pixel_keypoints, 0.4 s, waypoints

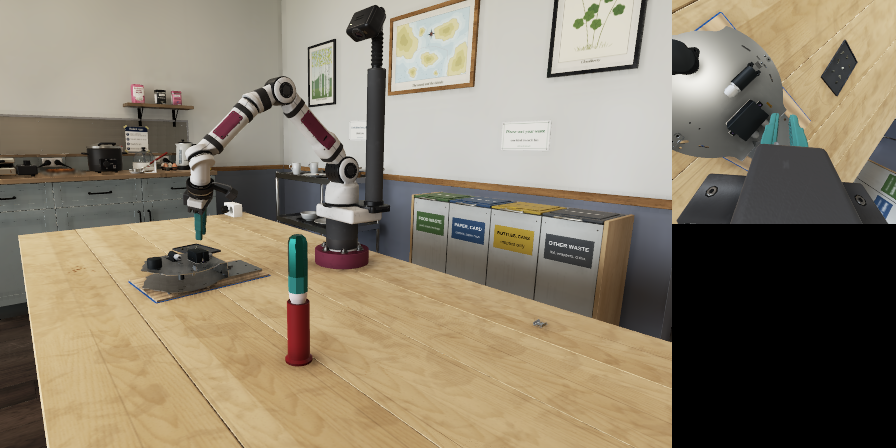R -377 25 1186, -19 77 61, 12 -60 79, 14. Camera 377, 1 -98 -19

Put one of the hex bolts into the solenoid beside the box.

R356459576366512579364500575
